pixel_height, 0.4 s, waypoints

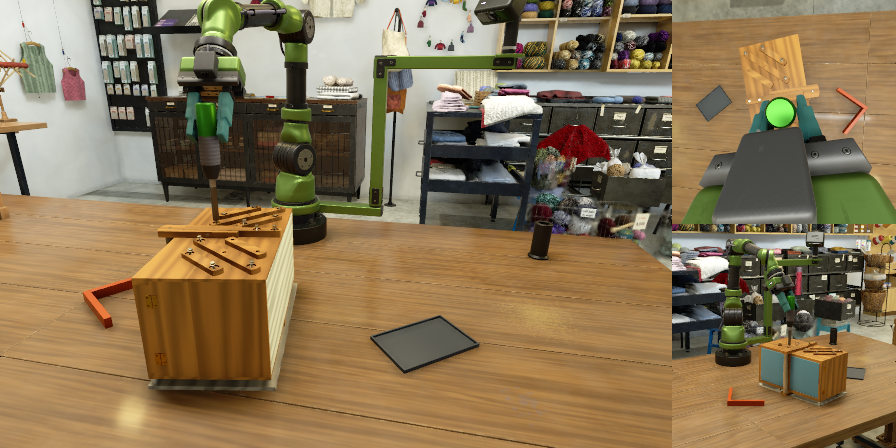R -200 73 647, 0 82 -57, -100 1 1, 35. Camera 400, 0 33 95, 100 -1 0

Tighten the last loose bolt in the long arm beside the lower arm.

R207135321500500501490
